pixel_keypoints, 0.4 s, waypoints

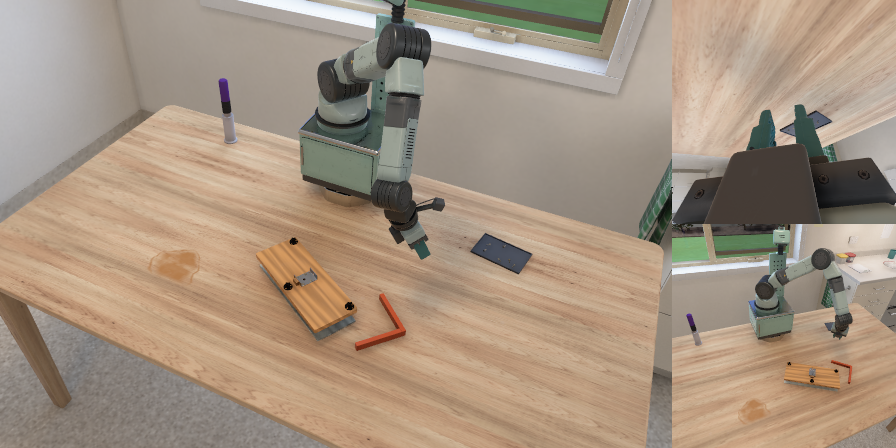R 216 63 1478, 40 58 71, -32 -63 70, 25. Camera 1160, 1 -75 -66

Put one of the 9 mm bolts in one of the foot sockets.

R607491552632518555624506549
